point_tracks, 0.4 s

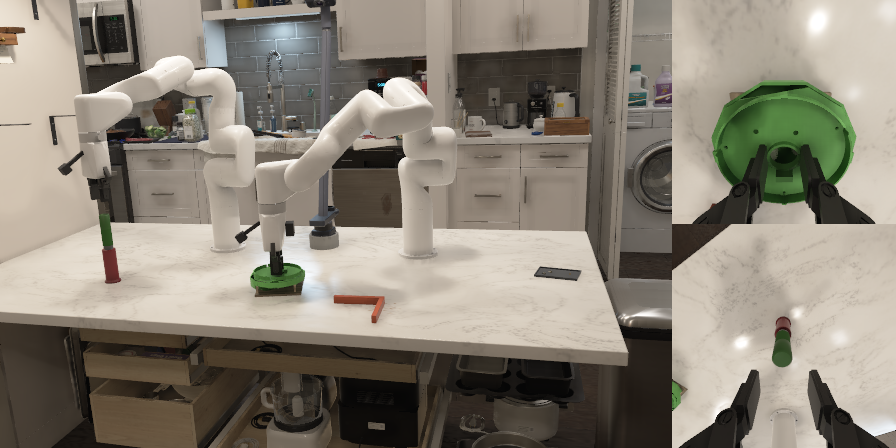R -688 -91 1911, 5 97 23, -71 -13 69, 50. L -164 111 1820, 6 97 24, 2 -24 97, 34. Camera 603, -5 -97 -24
0: (93.7, 150.7, 1.883)
1: (104.8, 193.0, 1.887)
2: (93.6, 190.6, 1.935)
10: (272.4, 221.1, 1.790)
11: (276.9, 260.1, 1.846)
12: (274.8, 266.0, 1.793)

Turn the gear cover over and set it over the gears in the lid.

0: (93.7, 150.7, 1.883)
1: (104.7, 192.9, 1.887)
2: (93.6, 190.6, 1.935)
10: (272.8, 222.4, 1.791)
11: (277.0, 261.8, 1.842)
12: (275.3, 266.8, 1.797)
